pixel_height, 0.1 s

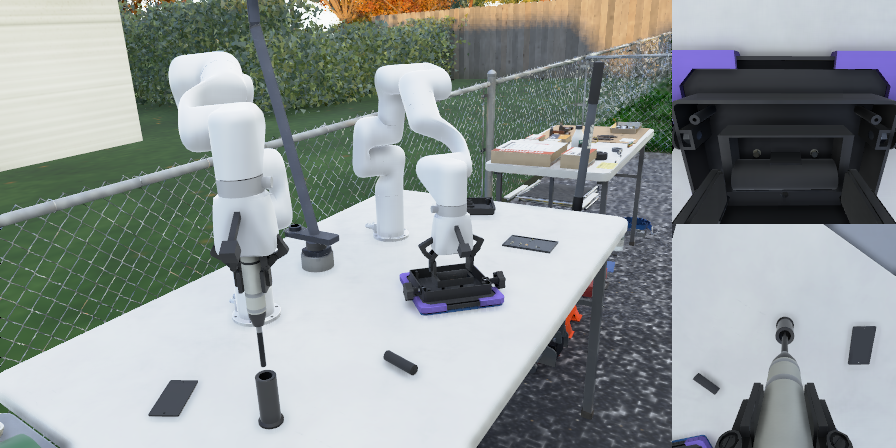R -168 382 870, 1 100 -1, -99 1 12, 33. L 261 599 1345, -1 100 0, -99 -1 -15, 89. Camera 677, -2 32 95, 100 7 0

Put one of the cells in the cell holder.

R252275296500500500467 L450264084500500500500
